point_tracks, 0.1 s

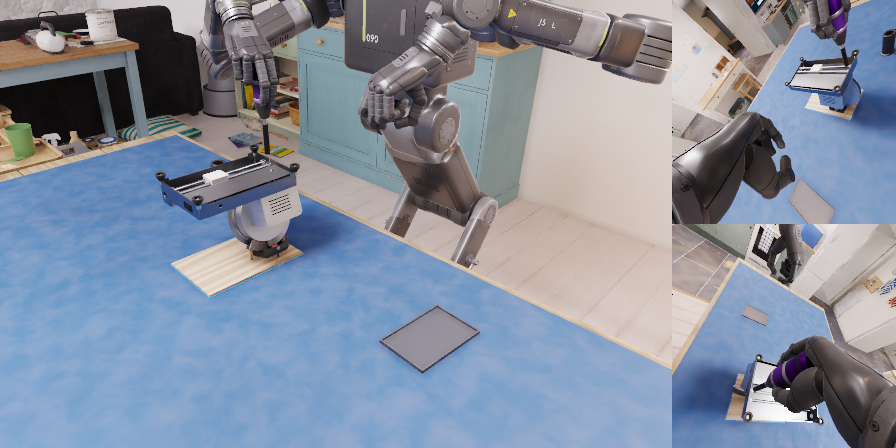R -142 -249 1052, 4 87 48, 43 42 -80, 28, tips 14 27 124, 24 71 125, 6 70 125, -10 43 56, -22 41 51. L 88 -149 883, 0 87 49, 99 -8 15, 3, tips 18 -33 106, 18 -60 108, 7 -43 74, -10 -40 66, -22 -39 59. Base. Camera 621, 0 -87 -49
0: (254.6, 28.6, 0.994)
1: (257.6, 90.9, 1.071)
2: (265.6, 96.8, 1.033)
3: (0.014, 0.027, 0.124)
4: (0.024, 0.071, 0.125)
5: (0.006, 0.070, 0.125)
6: (-0.010, 0.043, 0.056)
7: (-0.022, 0.041, 0.051)
10: (393.5, 55.0, 0.824)
11: (396.7, 130.5, 0.884)
12: (382.6, 131.4, 0.881)
13: (0.018, -0.033, 0.106)
14: (0.018, -0.060, 0.108)
15: (0.007, -0.043, 0.074)
16: (-0.010, -0.040, 0.066)
17: (-0.022, -0.039, 0.059)
base: (0.000, 0.000, 0.000)

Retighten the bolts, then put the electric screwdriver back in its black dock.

0: (253.7, 26.8, 0.993)
1: (258.0, 90.5, 1.063)
2: (263.3, 94.3, 1.036)
3: (0.016, 0.060, 0.110)
4: (0.022, 0.057, 0.122)
5: (0.005, 0.053, 0.117)
6: (-0.010, 0.043, 0.057)
7: (-0.021, 0.041, 0.052)
10: (393.6, 54.9, 0.825)
11: (396.7, 130.4, 0.885)
12: (382.7, 131.3, 0.881)
13: (0.017, -0.033, 0.107)
15: (0.006, -0.043, 0.074)
16: (-0.010, -0.040, 0.065)
17: (-0.021, -0.040, 0.060)
